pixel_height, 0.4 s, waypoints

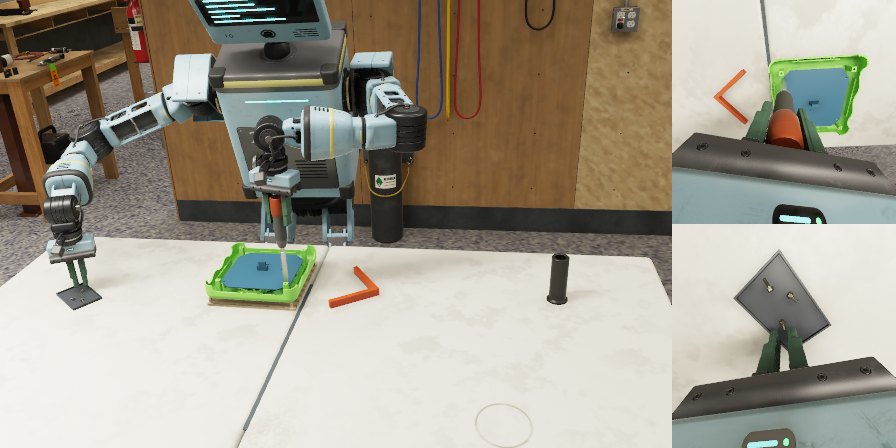R -730 836 1522, 0 100 0, -96 0 -26, 12. L -176 645 1424, 0 100 -1, -88 0 47, 34. Base. Camera 868, -3 42 91, 100 7 0

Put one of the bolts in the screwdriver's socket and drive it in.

R080280032 L278218223500500500466 B500500500
